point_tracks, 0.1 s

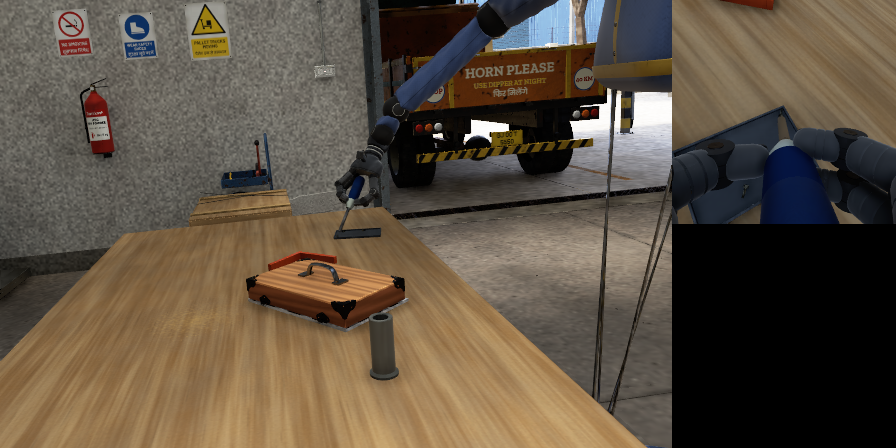R 47 -64 1882, -41 88 -26, -80 -21 56, 17, tips 0 -21 157, 15 16 159, -15 22 159. Base. Camera 1222, -8 -97 -23
0: (364.4, 171.1, 1.913)
1: (354.5, 204.1, 1.872)
2: (345.1, 202.0, 1.893)
3: (0.000, -0.021, 0.157)
4: (0.015, 0.016, 0.159)
5: (-0.015, 0.022, 0.159)
base: (0.000, 0.000, 0.000)

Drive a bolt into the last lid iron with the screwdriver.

0: (371.2, 178.3, 1.944)
1: (356.3, 206.6, 1.891)
2: (350.7, 205.0, 1.903)
3: (0.000, -0.008, 0.151)
4: (0.015, 0.009, 0.155)
5: (-0.015, 0.004, 0.149)
